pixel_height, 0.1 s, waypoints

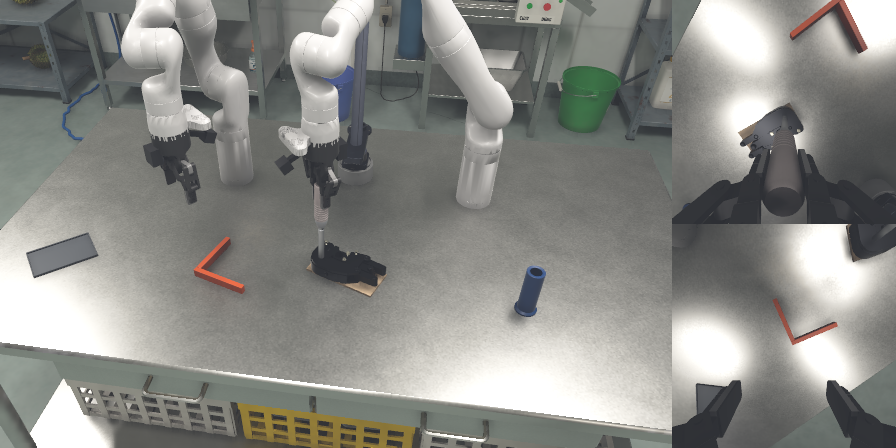R -328 747 1021, -1 100 0, 64 0 -77, 85. L -30 757 1015, 0 100 0, -48 0 88, 30. Camera 978, 0 64 77, 100 0 0

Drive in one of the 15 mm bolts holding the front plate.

R180187231 L321194215501501500490
